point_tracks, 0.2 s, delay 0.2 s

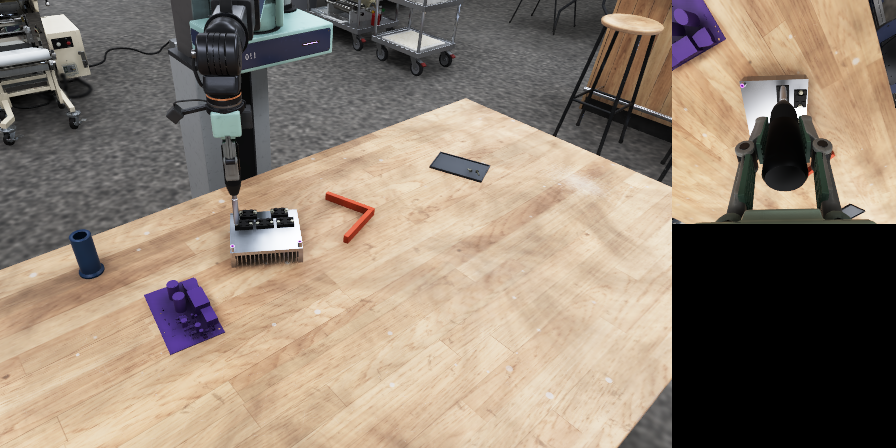R -208 -113 1008, -3 79 62, -17 -61 77, 33. Base. Camera 723, 4 -79 -61
0: (224.8, 111.0, 0.934)
1: (231.1, 173.6, 0.988)
2: (231.0, 159.6, 1.029)
base: (0.000, 0.000, 0.000)

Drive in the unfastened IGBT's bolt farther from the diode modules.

0: (229.9, 97.0, 0.953)
1: (235.8, 156.8, 1.013)
2: (235.6, 148.2, 1.040)
